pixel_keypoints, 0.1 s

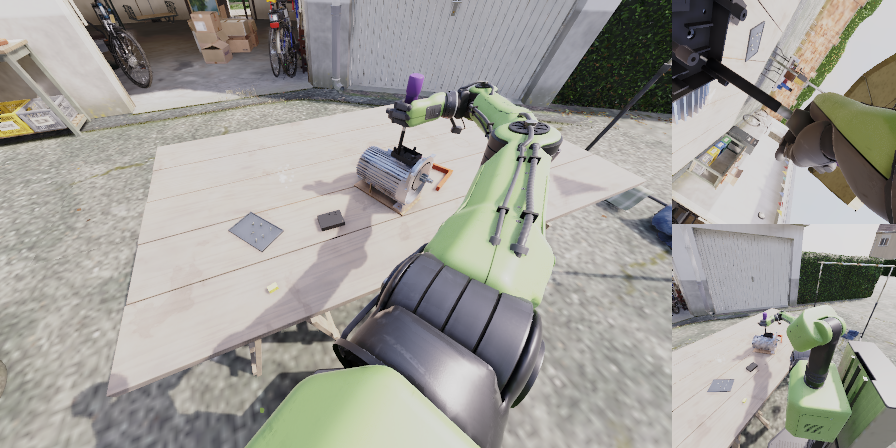R 160 -331 652, -70 -47 54, -70 60 -38, 0, tips 11 60 118, 20 49 119, 6 44 75, -9 36 66. Base. Head -48 50. Camera 559, 0 -64 -77

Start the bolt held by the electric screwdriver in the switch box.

R592340491556324492552328492t508520488i501488493m500499497r500502495 B500500500 E500500
